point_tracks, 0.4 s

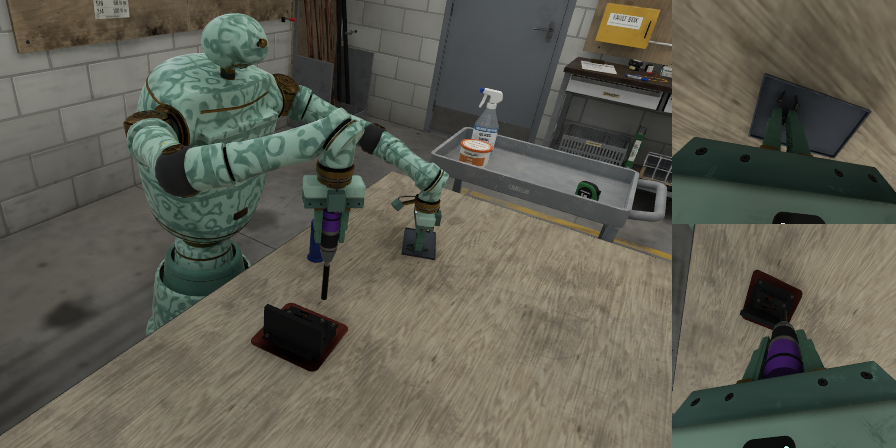R -13 23 993, -8 86 51, 98 -1 17, 35. L 238 61 1460, -9 86 51, 8 -50 86, 8. Base. Camera 784, 9 -86 -50
0: (333.3, 179.3, 0.933)
1: (314.6, 234.7, 0.989)
2: (342.3, 234.3, 0.998)
10: (424.8, 207.7, 1.399)
11: (417.2, 241.4, 1.472)
12: (417.8, 246.7, 1.448)
base: (0.000, 0.000, 0.000)

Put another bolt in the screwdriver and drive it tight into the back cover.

0: (333.2, 178.7, 0.932)
1: (315.8, 234.2, 0.989)
2: (341.0, 233.8, 0.997)
10: (425.2, 206.4, 1.397)
11: (417.7, 240.4, 1.470)
12: (418.3, 245.4, 1.447)
